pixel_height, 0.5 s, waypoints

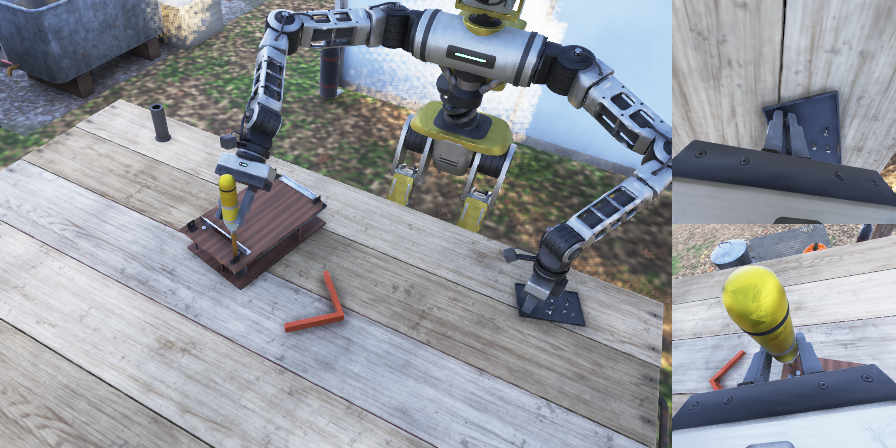R -177 713 739, -28 64 -72, -93 -1 36, 33. L 495 906 684, 0 100 0, 59 0 80, 6. Base. Camera 921, 4 70 71, 100 -6 0

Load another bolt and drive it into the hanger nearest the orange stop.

R230216207500500500490 L529302017500500500497
